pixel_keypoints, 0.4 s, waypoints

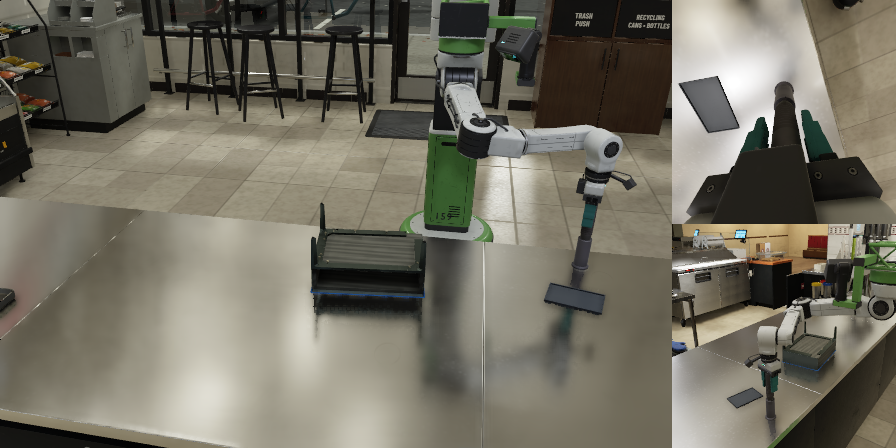R 725 -15 1806, 0 89 46, 43 -41 80, 47. Base. Camera 965, -1 -89 -45

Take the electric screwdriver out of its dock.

R757434500749494509750488491
